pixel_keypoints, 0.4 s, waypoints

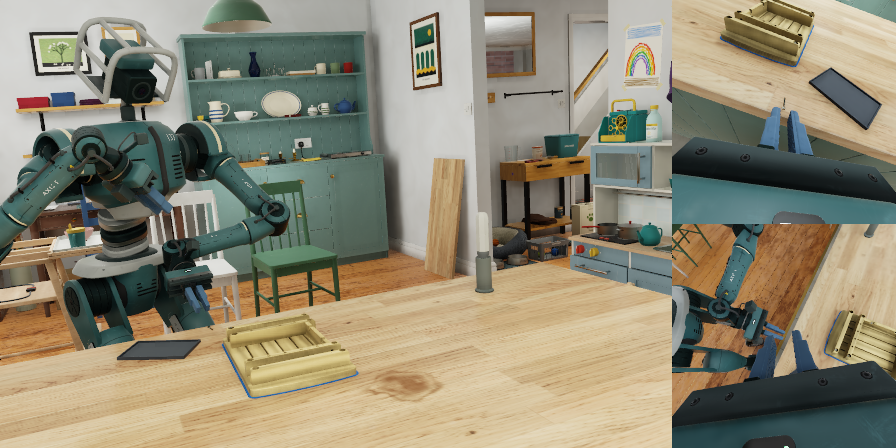R -384 -36 1313, 49 58 65, 82 -6 -57, 24. L -325 199 1444, 49 58 -66, -85 15 -50, 12. Base. Camera 447, -8 -98 -16

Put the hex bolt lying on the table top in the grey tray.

R286423500 L354595478365646478378641478
